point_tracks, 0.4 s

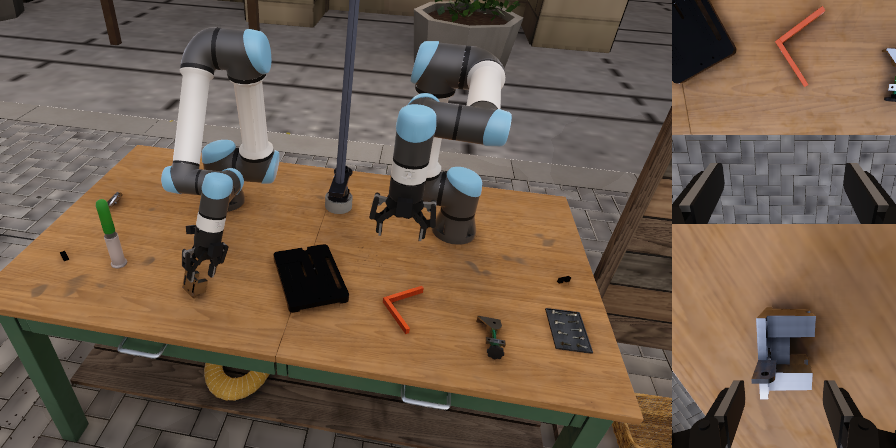R -384 139 1426, -26 88 39, 68 -12 73, 59. L 148 19 1145, -4 80 60, 98 14 -12, 85. Camera 1048, 3 -80 -60
0: (207.4, 235.0, 1.379)
1: (188.4, 274.4, 1.398)
2: (212.5, 269.0, 1.455)
10: (405.9, 187.2, 1.073)
11: (422.6, 234.5, 1.138)
12: (376.7, 228.2, 1.151)

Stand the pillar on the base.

0: (205.8, 245.0, 1.395)
1: (187.1, 283.9, 1.413)
2: (211.1, 278.3, 1.470)
10: (405.9, 187.3, 1.073)
11: (422.5, 234.5, 1.138)
12: (376.7, 228.2, 1.151)
